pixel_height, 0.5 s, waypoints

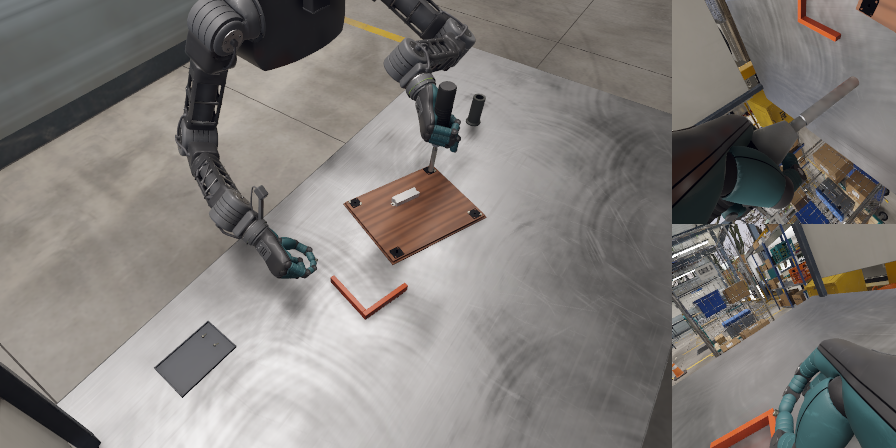R -43 851 603, 86 50 10, 12 -1 -99, 0, tips 18 38 106, 20 51 108, 7 45 62, -10 43 56. L 275 640 772, 89 21 -41, 46 -32 83, 0, tips 37 -65 102, 19 -35 72, 5 -34 71, -9 -30 68. Base. Camera 962, 0 76 65, 100 0 0

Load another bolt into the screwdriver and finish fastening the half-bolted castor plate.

R360233131509463466500t500505497i500496497m500500500r500499501 L466139322501500501500t497494496i502491484m501490483r499488481 B500500500
